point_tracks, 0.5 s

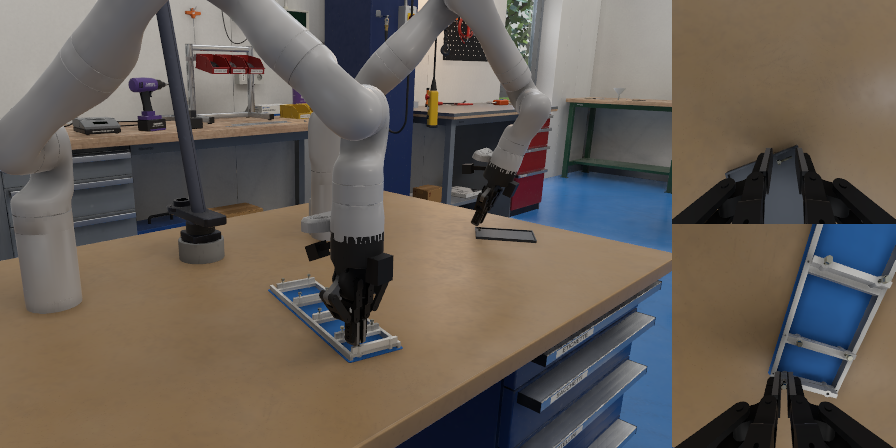R 29 150 818, 0 97 26, 70 -18 69, 6. L 381 -23 1479, -29 85 43, 54 -22 81, 25. Camera 408, 1 -96 -26
0: (356.0, 247.4, 0.787)
1: (348.8, 328.5, 0.809)
2: (360.9, 323.0, 0.827)
10: (498.2, 173.7, 1.428)
11: (482.0, 212.5, 1.498)
12: (476.3, 216.0, 1.461)

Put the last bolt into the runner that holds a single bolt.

0: (358.8, 248.2, 0.790)
1: (350.3, 326.7, 0.820)
2: (363.6, 325.7, 0.823)
